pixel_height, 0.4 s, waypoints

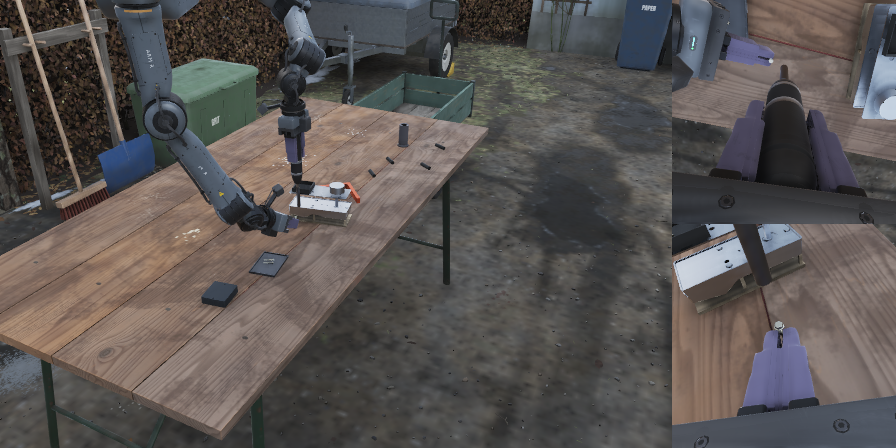R -123 879 1603, 52 49 70, 81 -2 -59, 2. L -110 679 1635, 4 100 -1, 41 0 91, 33. Base. Camera 975, 0 48 88, 100 0 0

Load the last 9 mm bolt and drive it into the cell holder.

R291221095504500499503 L293160285501503504467 B500500500
